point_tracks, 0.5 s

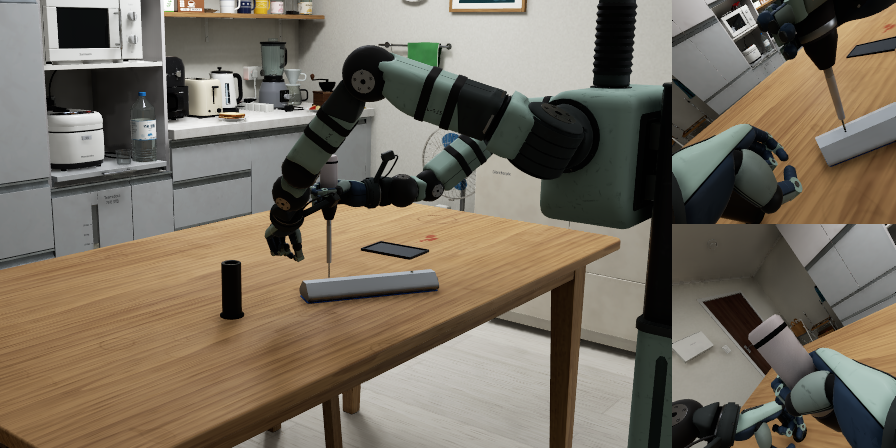R -39 -61 1747, -56 20 -80, -83 -13 55, 0, tips 13 43 99, 17 45 104, 4 34 99, -9 39 100. L -85 74 1726, 25 89 39, 57 19 -80, 3, tips 15 -28 90, 16 -51 91, 5 -37 62, -8 -34 55. Base. Camera 1326, 1 -97 -23
0: (348.5, 183.4, 1.843)
1: (320.0, 193.5, 1.741)
2: (312.0, 192.4, 1.752)
3: (0.013, 0.043, 0.099)
4: (0.017, 0.045, 0.104)
5: (0.004, 0.034, 0.099)
6: (-0.009, 0.039, 0.100)
10: (276.6, 206.4, 1.680)
11: (295.9, 261.1, 1.717)
12: (289.8, 258.6, 1.735)
13: (0.015, -0.028, 0.090)
14: (0.016, -0.051, 0.091)
15: (0.005, -0.037, 0.062)
16: (-0.008, -0.034, 0.055)
base: (0.000, 0.000, 0.000)

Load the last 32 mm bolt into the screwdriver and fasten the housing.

0: (348.9, 185.2, 1.843)
1: (320.4, 195.7, 1.741)
2: (312.4, 194.6, 1.752)
3: (0.018, 0.067, 0.084)
4: (0.016, 0.021, 0.090)
5: (0.004, 0.035, 0.100)
6: (-0.009, 0.036, 0.099)
10: (276.6, 206.3, 1.679)
11: (295.9, 261.1, 1.717)
12: (289.8, 258.6, 1.735)
15: (0.005, -0.037, 0.061)
16: (-0.008, -0.034, 0.054)
